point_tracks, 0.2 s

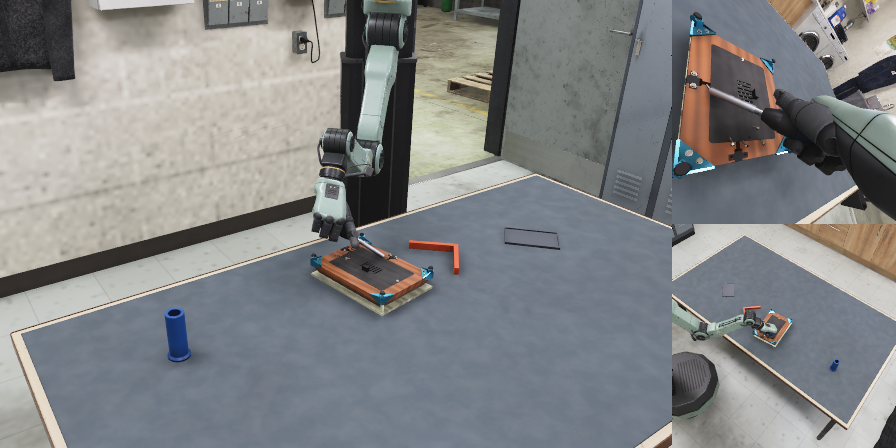R -26 53 1624, -24 87 44, 3 46 -89, 0, tips 81 115 94, 28 39 89, 7 36 72, -16 35 62. Base. Camera 836, 1 -90 -44
0: (335.9, 202.1, 1.571)
1: (324.6, 242.0, 1.633)
2: (324.8, 245.9, 1.615)
3: (0.081, 0.115, 0.094)
4: (0.028, 0.039, 0.089)
5: (0.007, 0.036, 0.072)
6: (-0.016, 0.035, 0.062)
base: (0.000, 0.000, 0.000)

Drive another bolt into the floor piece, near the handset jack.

0: (338.8, 200.8, 1.568)
1: (325.9, 240.5, 1.629)
2: (326.1, 244.3, 1.612)
3: (0.079, 0.115, 0.096)
4: (0.028, 0.041, 0.080)
5: (0.007, 0.041, 0.069)
6: (-0.016, 0.039, 0.058)
